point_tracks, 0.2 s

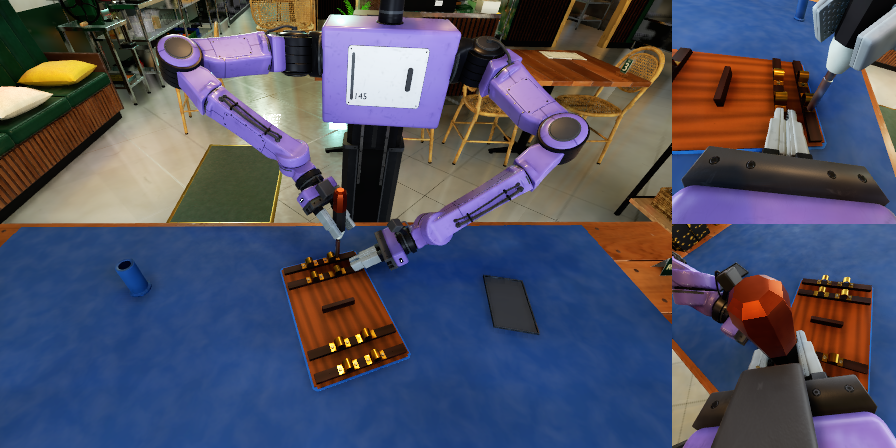R 16 11 740, 57 82 -5, -71 46 -53, 35. L 51 100 788, -88 43 19, -17 -67 72, 4. Base. Camera 634, 2 -74 -68
0: (313.3, 186.7, 0.747)
1: (349.5, 222.3, 0.755)
2: (333.4, 233.1, 0.725)
10: (398.5, 242.8, 0.766)
11: (354.0, 258.7, 0.797)
12: (356.1, 266.0, 0.779)
base: (0.000, 0.000, 0.000)

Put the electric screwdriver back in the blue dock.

0: (313.1, 177.3, 0.729)
1: (349.1, 214.7, 0.735)
2: (335.3, 223.6, 0.710)
10: (398.3, 243.4, 0.769)
11: (354.0, 259.1, 0.801)
12: (356.3, 267.2, 0.782)
